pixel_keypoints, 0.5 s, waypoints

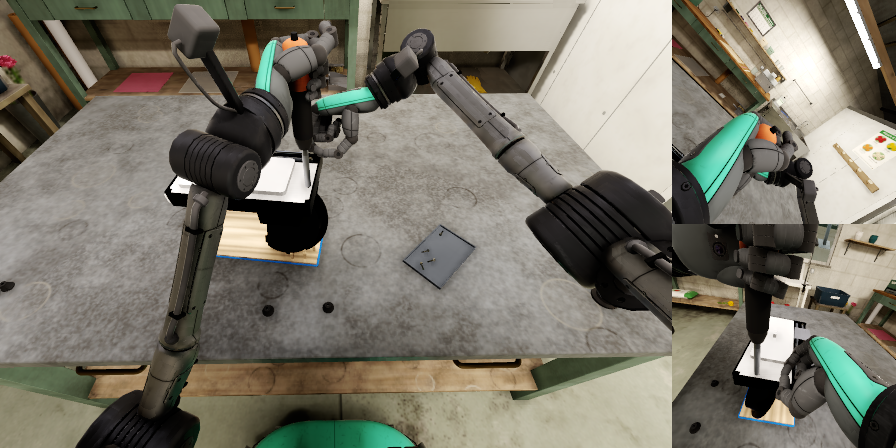R -27 -117 505, -30 87 39, -94 -34 4, 0, tips 17 41 106, 19 51 107, 6 45 64, -10 42 57, -22 41 52. L 9 -220 355, 88 -41 24, 47 73 -50, 0, tips 36 -63 103, 20 -36 70, 5 -35 70, -9 -32 64, -22 -32 60. Base. Camera 531, 0 -64 -77

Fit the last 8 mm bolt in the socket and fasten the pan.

R504295499489404501479398501t501503498i501497499m500500500r500500500l500500500 L417284511510248509502238509t499498499i501490485m500492488r499487491l499490490 B500500500
